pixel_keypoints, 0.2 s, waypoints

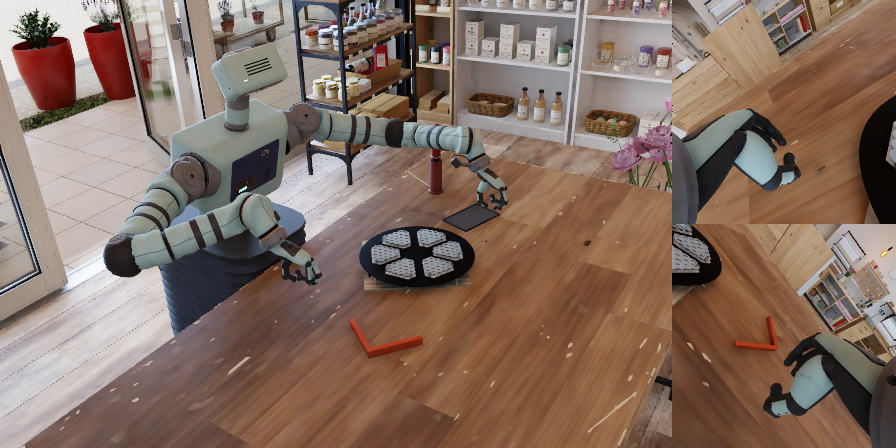R -76 136 1553, 7 87 48, 89 16 -43, 18, tips 14 18 91, 14 60 92, 5 36 62. L 426 -39 1898, -9 95 29, -86 -22 45, 6, tips 15 -26 91, 15 -53 92, 5 -37 62. Base. Camera 1007, -7 -87 -48

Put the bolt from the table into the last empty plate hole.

R460520500457586501474591499t500500500m500500500 L659415501650477499656479501t500500500i500500500m500500500 B500500500
